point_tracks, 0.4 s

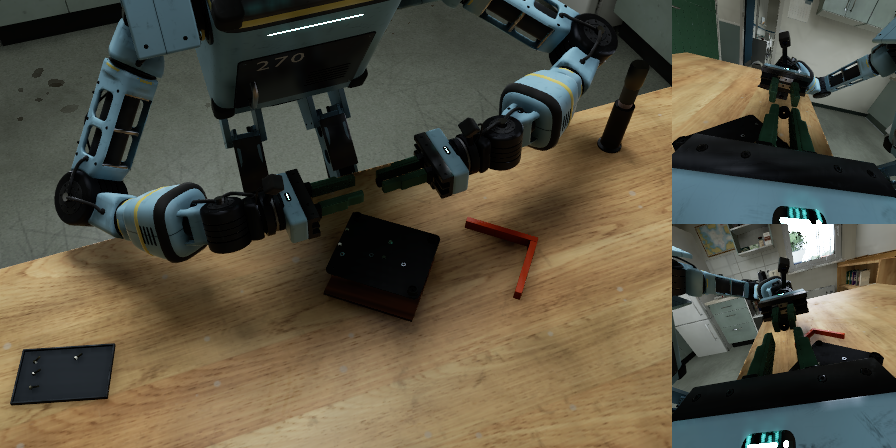R 25 -55 1147, 94 -27 22, 35 71 -61, 27. L 82 -72 1161, -94 31 -17, -35 -71 61, 16. Camera 1022, -1 -64 -77
0: (279.6, 208.7, 1.121)
1: (345.4, 178.7, 1.162)
2: (356.2, 198.8, 1.133)
10: (452.4, 157.3, 1.181)
11: (381.2, 171.6, 1.171)
12: (389.7, 186.4, 1.150)

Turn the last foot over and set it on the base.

0: (283.3, 207.2, 1.123)
1: (349.5, 178.3, 1.162)
2: (359.5, 197.2, 1.135)
10: (443.8, 162.6, 1.183)
11: (373.4, 175.0, 1.165)
12: (380.3, 187.1, 1.147)
